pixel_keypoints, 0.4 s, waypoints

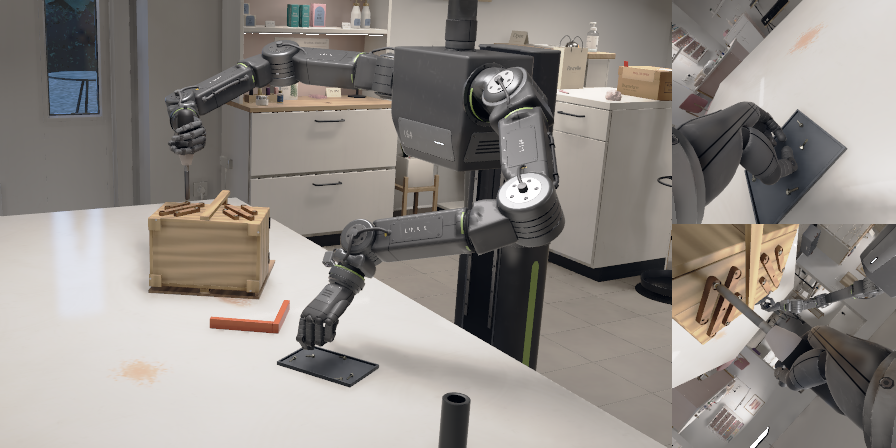R -337 -158 1816, -41 38 -83, 90 28 -32, 0, tips 13 38 102, 17 47 104, 5 28 97, -11 39 103, -24 40 91. L -33 216 1498, -4 97 26, 69 -16 71, 3, tips 15 -28 90, 15 -51 92, 5 -36 62, -8 -34 56, -18 -33 50. Base. Camera 622, 4 -97 -26

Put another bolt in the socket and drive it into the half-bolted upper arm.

R370361500335384500343388500t497512495i500491497m500498499l499499500 L481589503482684502475688505i500500500m500500500r500500500l500500500 B500500500
